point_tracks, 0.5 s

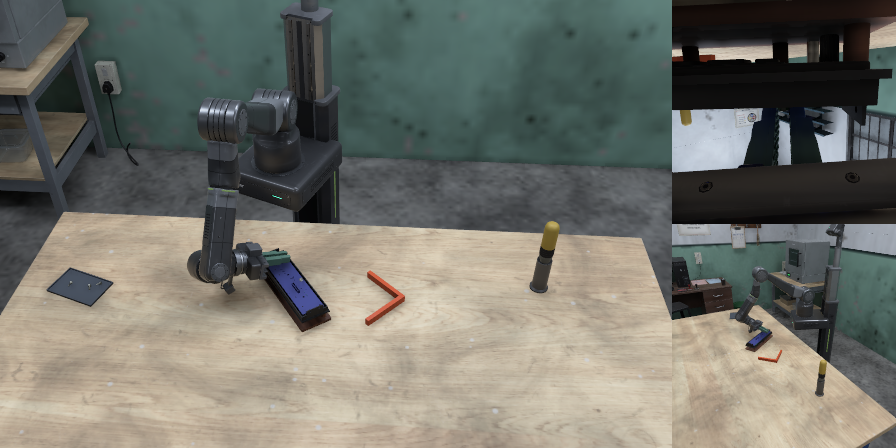R -139 89 1908, 85 -8 51, -48 -51 71, 8. Base. Camera 1344, -2 -77 -64
0: (241.8, 260.8, 1.846)
1: (285.3, 259.0, 1.897)
2: (280.8, 253.2, 1.918)
base: (0.000, 0.000, 0.000)

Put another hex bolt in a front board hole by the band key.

0: (241.7, 262.5, 1.850)
1: (284.4, 259.8, 1.904)
2: (281.2, 255.6, 1.919)
